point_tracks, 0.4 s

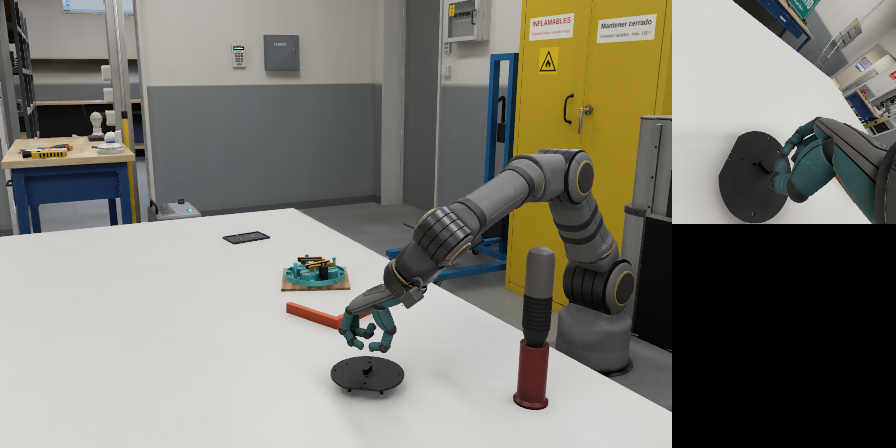R 46 189 905, 1 97 24, -86 -11 49, 1, tips 15 29 88, 16 50 90, 5 36 62. Base. Camera 448, -1 -97 -23
0: (366.5, 273.8, 0.876)
1: (372.5, 352.3, 0.900)
2: (359.8, 349.2, 0.910)
3: (0.015, 0.029, 0.088)
4: (0.016, 0.050, 0.090)
5: (0.005, 0.036, 0.062)
base: (0.000, 0.000, 0.000)

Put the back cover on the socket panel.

0: (367.0, 276.6, 0.878)
1: (374.8, 355.4, 0.899)
2: (358.4, 351.4, 0.913)
3: (0.015, 0.025, 0.090)
4: (0.014, 0.054, 0.091)
5: (0.005, 0.036, 0.063)
